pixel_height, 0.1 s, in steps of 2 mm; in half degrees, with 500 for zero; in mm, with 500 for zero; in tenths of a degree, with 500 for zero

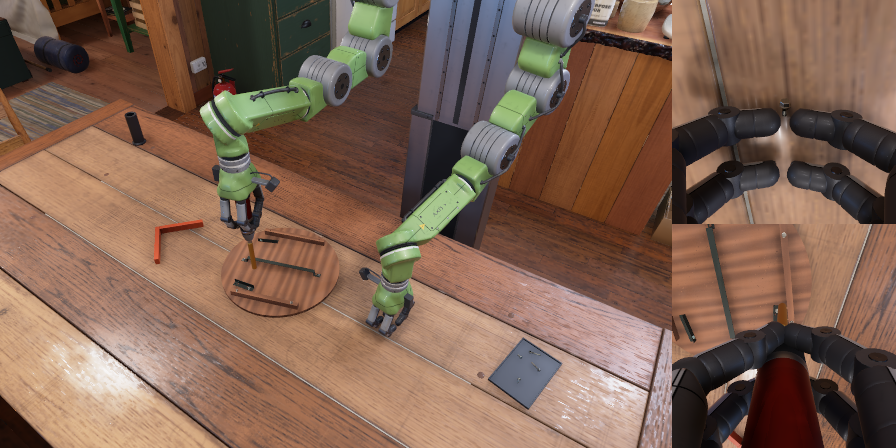R -196 695 763, 1 100 -1, -34 -1 -94, 0, tips 20 -5 145, 18 6 145, -18 8 145, -18 -11 146. L 123 946 682, 0 100 1, 66 -1 76, 5, tips 18 11 131, 18 -10 130, -18 -10 131, -18 10 131. Base. Camera 1710, 0 68 74, 100 0 0

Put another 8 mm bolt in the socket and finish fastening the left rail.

R245221508t498509496i500487494m500487493r500514493 L388323380499501500501i500500501m500500501r500500501 B500500500
